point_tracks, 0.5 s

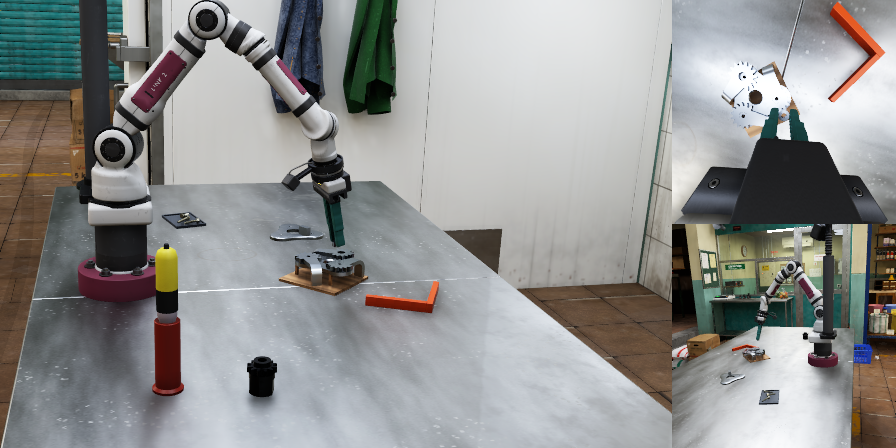R 2 28 1767, 13 88 45, 42 36 -83, 16. Camera 1391, 4 -96 -28
0: (327.9, 183.0, 1.714)
1: (332.4, 233.4, 1.782)
2: (339.8, 239.9, 1.753)

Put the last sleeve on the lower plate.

0: (335.9, 185.8, 1.809)
1: (337.3, 232.8, 1.879)
2: (344.9, 237.6, 1.859)
